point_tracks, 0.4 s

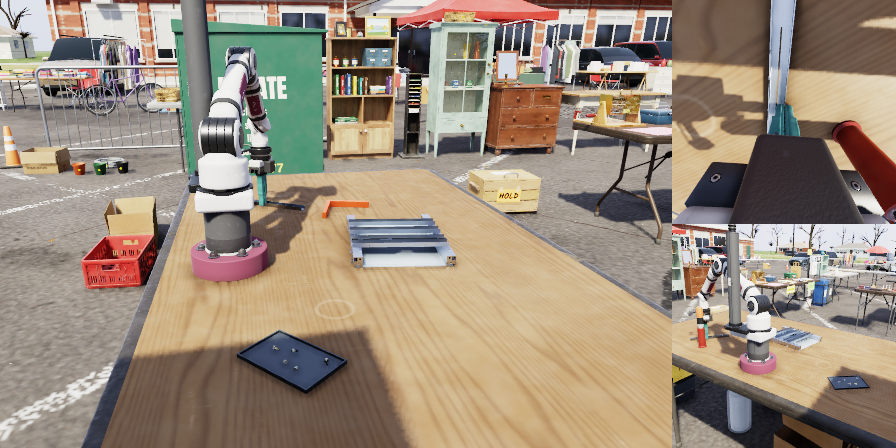R -232 -71 1590, 0 95 32, -40 29 -87, 0. Camera 455, 0 -95 -32
0: (260.1, 163.2, 1.552)
1: (263.5, 199.8, 1.599)
2: (260.2, 201.4, 1.581)

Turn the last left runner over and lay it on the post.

0: (260.0, 155.6, 1.544)
1: (263.5, 192.5, 1.591)
2: (260.2, 194.1, 1.573)
